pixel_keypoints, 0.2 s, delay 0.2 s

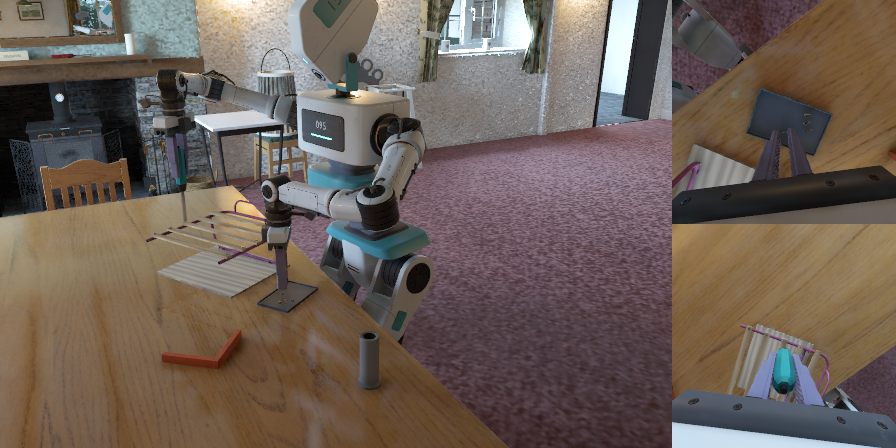R -450 -150 1698, 1 94 34, 39 -32 86, 28. L -140 154 1548, 2 94 35, -2 35 -94, 15. Base. Camera 1477, -2 -94 -35

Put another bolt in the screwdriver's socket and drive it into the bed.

R340360500342422507346420493 L444521502449586506444580499 B500500500
